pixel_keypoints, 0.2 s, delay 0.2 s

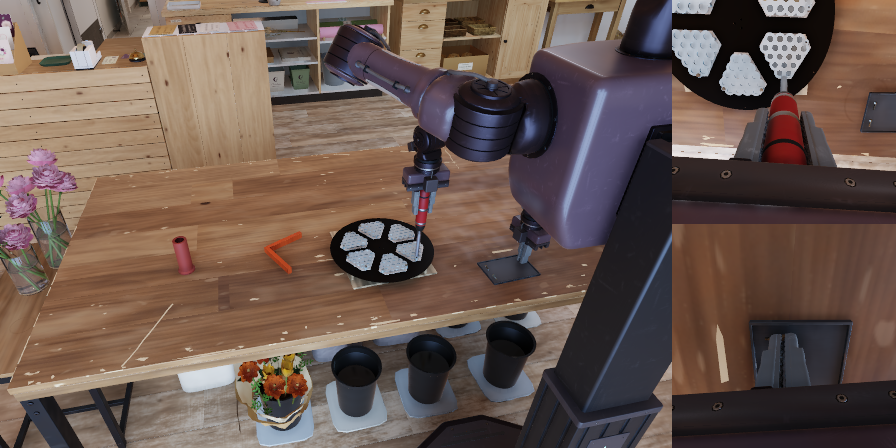R 546 99 1352, 1 82 58, 35 54 -77, 2. L 230 -41 1234, 1 82 58, 98 -12 16, 29. Base. Camera 1644, -1 -82 -58

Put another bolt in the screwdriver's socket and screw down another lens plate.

R694496496683545494686548499 L589417501588476499581477503
